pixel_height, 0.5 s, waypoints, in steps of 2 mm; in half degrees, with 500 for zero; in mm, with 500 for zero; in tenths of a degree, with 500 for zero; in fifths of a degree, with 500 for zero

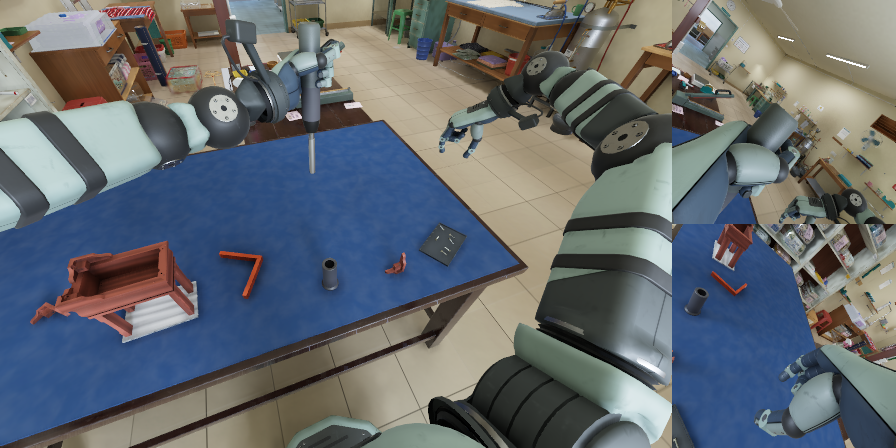R 278 352 550, -1 100 0, -92 -1 38, 26, tips 13 13 105, 12 66 106, 5 36 62, -8 34 55. L 15 129 435, 99 -6 16, 16 1 -99, 0, tips 29 -55 86, 17 -30 60, 5 -30 59, -8 -26 55. Base. Head -23 48. Camera 1437, 0 74 67, 100 0 0

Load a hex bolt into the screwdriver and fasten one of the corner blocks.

R451150540499500500501t500500500i500500500m500500500r500500500 L343061652499500500500t498491494i502494483m500491486r499489488 B576481614 E501500
